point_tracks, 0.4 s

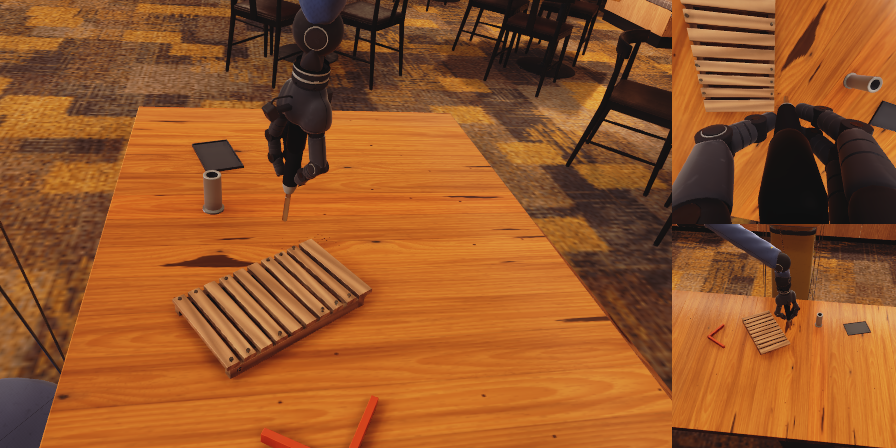R -74 -97 976, -18 74 65, -61 -60 51, 16, tips 0 -19 174, 15 23 178, -15 17 176. Base. Camera 708, 10 -81 -58
0: (303.5, 112.0, 0.898)
1: (299.9, 175.2, 0.967)
2: (288.3, 164.1, 0.985)
3: (0.000, -0.019, 0.174)
4: (0.015, 0.023, 0.178)
5: (-0.015, 0.017, 0.176)
base: (0.000, 0.000, 0.000)

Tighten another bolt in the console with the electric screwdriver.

0: (335.2, 151.7, 0.878)
1: (320.9, 205.2, 0.960)
2: (314.0, 197.0, 0.969)
3: (0.000, -0.002, 0.167)
4: (0.015, 0.005, 0.171)
5: (-0.015, 0.005, 0.172)
